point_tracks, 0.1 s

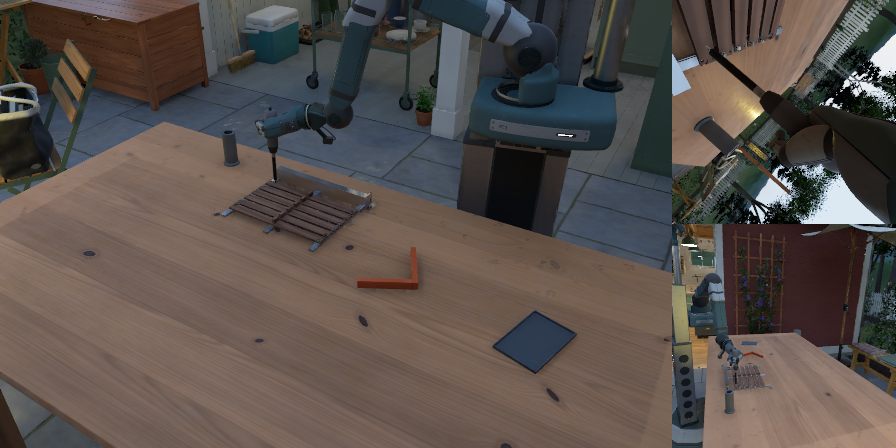R -202 -274 1684, -59 -30 75, -78 45 -44, 0, tips 35 62 104, 19 36 70, 5 35 71. Base. Camera 880, -1 -83 -55
0: (283.5, 129.4, 1.595)
1: (262.8, 119.7, 1.689)
2: (256.6, 122.5, 1.680)
3: (0.035, 0.062, 0.104)
4: (0.019, 0.036, 0.070)
5: (0.005, 0.035, 0.071)
base: (0.000, 0.000, 0.000)

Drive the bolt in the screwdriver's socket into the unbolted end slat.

0: (283.4, 129.6, 1.595)
1: (262.7, 120.2, 1.689)
2: (256.5, 123.0, 1.680)
3: (0.035, 0.065, 0.102)
4: (0.019, 0.046, 0.059)
5: (0.006, 0.042, 0.053)
